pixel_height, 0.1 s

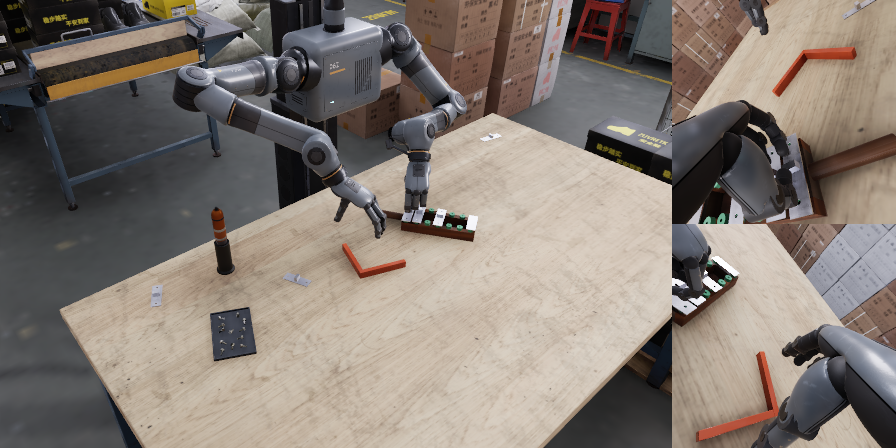R 55 858 1175, 0 100 0, 94 0 -35, 96, tips 17 -13 122, 29 106 123, 6 107 125, -18 107 121. L 212 937 1353, 0 100 0, 8 0 100, 5, tips 17 -31 108, 25 -61 109, 6 -44 74, -13 -40 66. Base. Camera 991, 0 59 81, 100 1 0

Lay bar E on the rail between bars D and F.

R359221134t500500500i500500500m500500500r500500500 L412202073500500500499t500500500i499500500m500500500r500500500 B500500500
